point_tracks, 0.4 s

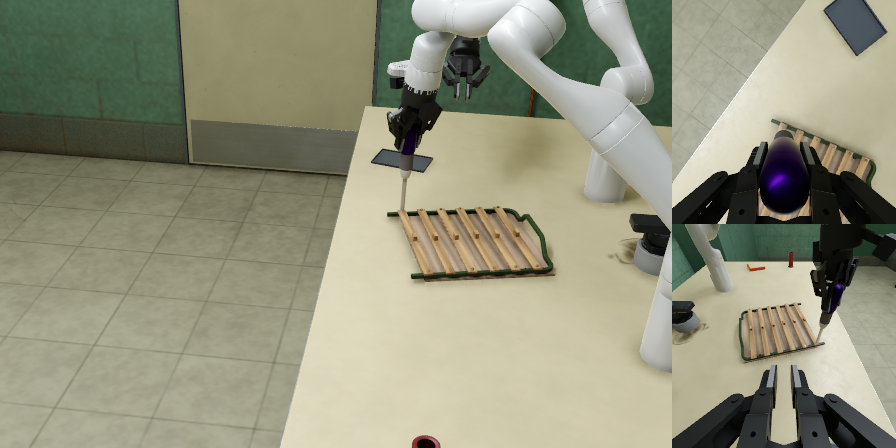R 308 -325 1929, -11 88 -46, -99 -8 9, 15. L 162 -189 1769, -14 75 64, 86 -23 45, 36. Camera 884, 3 -88 -48
0: (463.6, 50.7, 1.984)
1: (469.0, 89.8, 1.928)
2: (454.5, 88.8, 1.931)
10: (418.5, 91.8, 1.692)
11: (417.8, 135.9, 1.782)
12: (397.1, 140.4, 1.756)

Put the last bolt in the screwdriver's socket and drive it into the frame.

10: (417.8, 94.9, 1.695)
11: (410.9, 140.4, 1.776)
12: (403.6, 142.0, 1.767)
